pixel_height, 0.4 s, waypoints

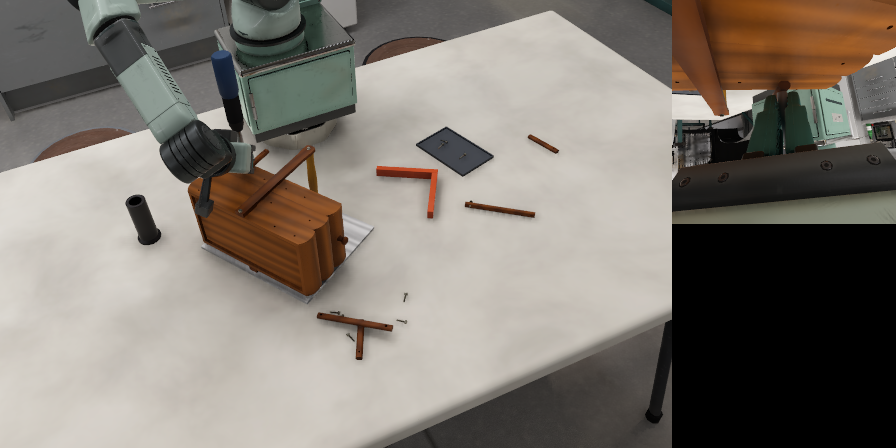R -228 733 913, 14 68 72, -98 1 19, 10. Camera 920, -5 70 71, 100 8 0

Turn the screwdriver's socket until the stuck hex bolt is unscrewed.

R243160189501498501512
